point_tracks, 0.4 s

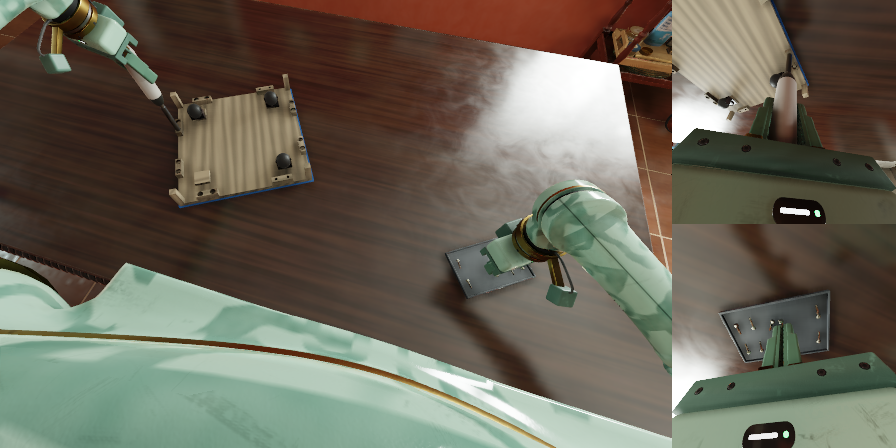R 301 81 552, 0 44 90, -95 29 -14, 3. L -386 -301 577, 15 16 98, -89 -40 20, 30. Base. Camera 1322, 0 -44 -90
0: (531.6, 242.0, 0.444)
1: (498.4, 264.0, 0.553)
2: (488.0, 267.6, 0.550)
10: (80.3, 21.1, 0.460)
11: (131.4, 68.0, 0.582)
12: (150.3, 75.6, 0.572)
base: (0.000, 0.000, 0.000)

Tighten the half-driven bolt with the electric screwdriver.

0: (531.2, 241.6, 0.444)
1: (498.9, 263.5, 0.554)
2: (487.1, 267.6, 0.550)
10: (82.7, 23.3, 0.464)
11: (138.3, 72.1, 0.583)
12: (145.9, 75.1, 0.579)
